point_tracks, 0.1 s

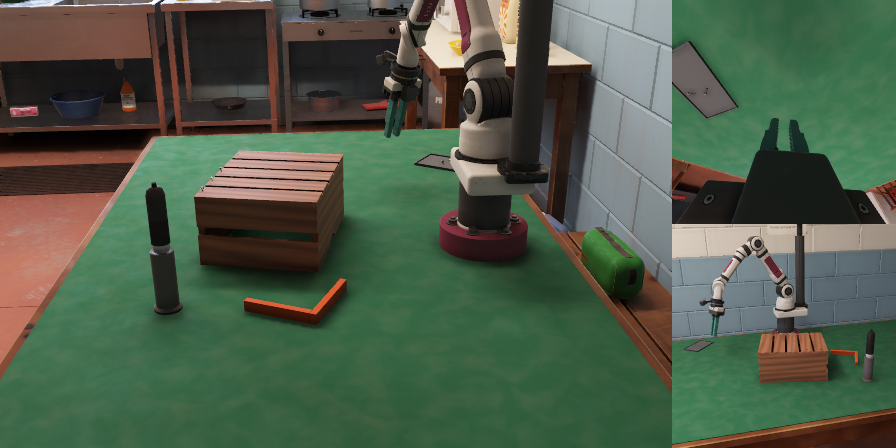R 136 -223 1815, -15 81 57, -85 19 -49, 15. Camera 1376, -2 -92 -39
0: (401.2, 84.8, 1.747)
1: (397.3, 129.4, 1.824)
2: (385.5, 131.3, 1.807)

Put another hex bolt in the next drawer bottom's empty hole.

0: (412.5, 87.6, 1.794)
1: (413.4, 133.2, 1.861)
2: (400.8, 134.7, 1.849)
